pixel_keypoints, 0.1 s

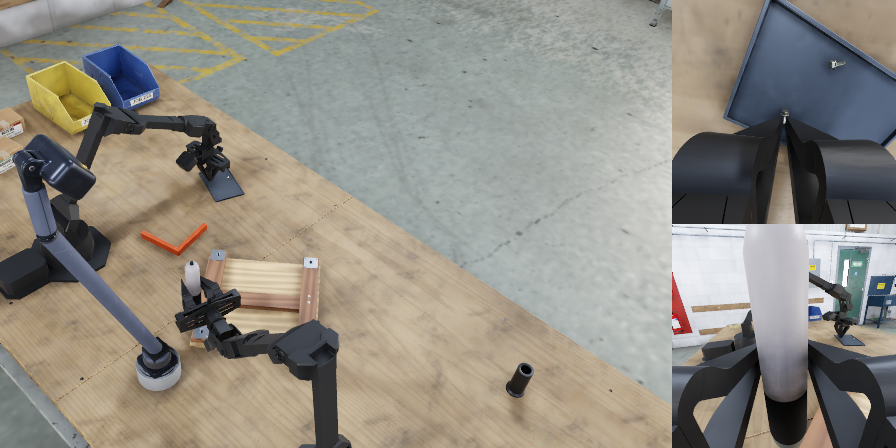R -336 135 1481, -57 -63 53, 81 -34 47, 32. L -398 -143 2018, -10 71 69, 80 47 -37, 2. Camera 1339, 10 -72 -69

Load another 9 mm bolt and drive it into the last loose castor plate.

R379640500346591502363580498 L372386500375432501372430499
